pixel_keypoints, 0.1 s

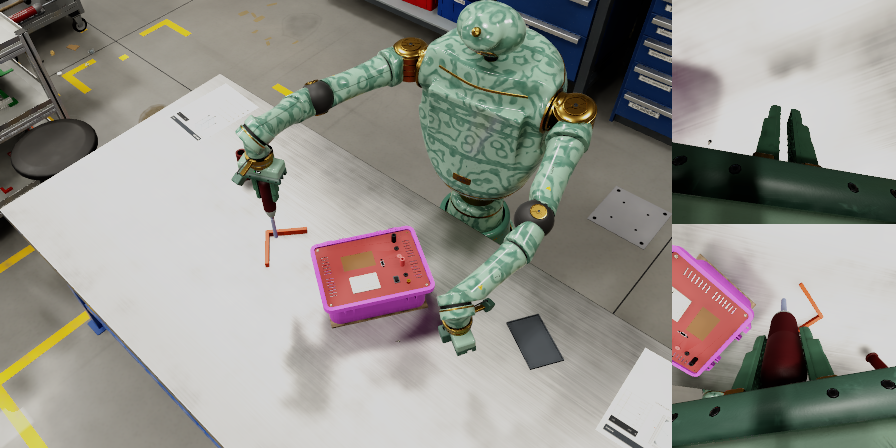R -179 -77 1625, 6 64 76, -94 -22 26, 35. L 310 308 1554, 20 60 77, 23 74 -63, 9. Base. Camera 1521, -6 -64 -76

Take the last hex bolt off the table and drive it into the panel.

R424405499439457500424452498 L620648500625692498620672501 B497488438
